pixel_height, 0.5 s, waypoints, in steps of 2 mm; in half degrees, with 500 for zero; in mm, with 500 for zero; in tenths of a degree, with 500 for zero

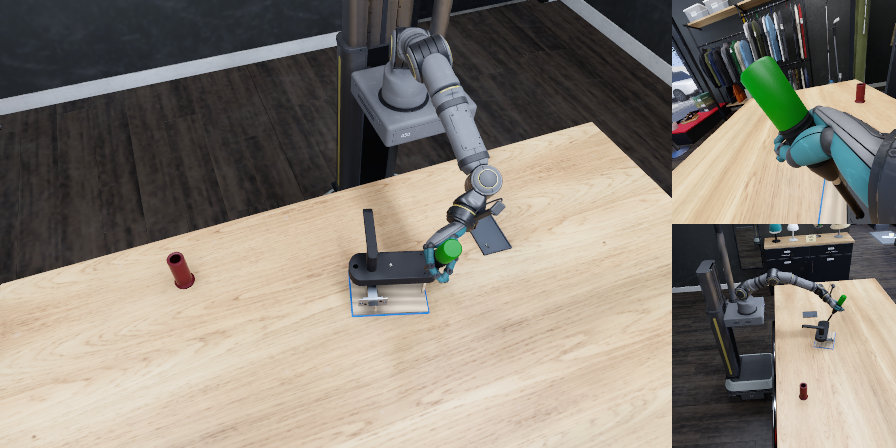R 214 830 519, 8 51 -86, -99 -5 -11, 0, tips 14 42 101, 19 48 102, 4 34 101. Base. Camera 1789, 0 79 62, 100 0 0

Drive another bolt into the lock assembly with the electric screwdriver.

R444282478500500500500t492510495i499494497m501504504
